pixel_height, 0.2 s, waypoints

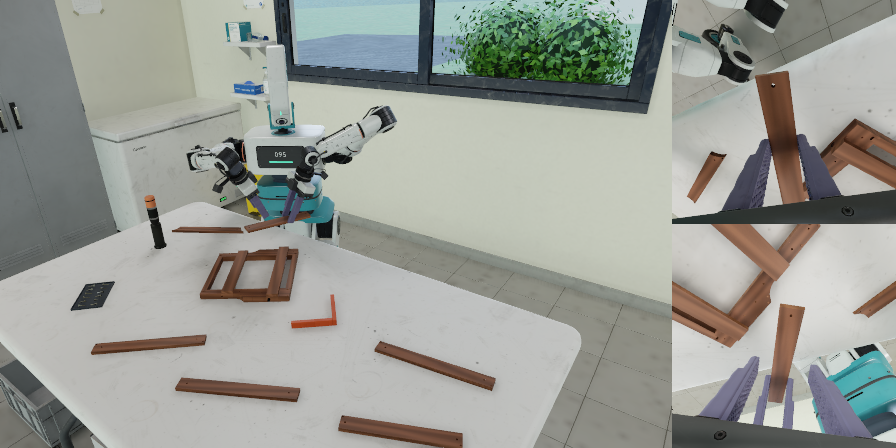R -306 697 1586, 25 88 40, -55 -22 81, 66. L -217 769 1665, -39 92 0, 54 23 -81, 35. Base. Camera 875, -2 44 90, 100 4 0

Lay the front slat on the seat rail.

R258207184500500500500 L287216106499500500485 B500500500
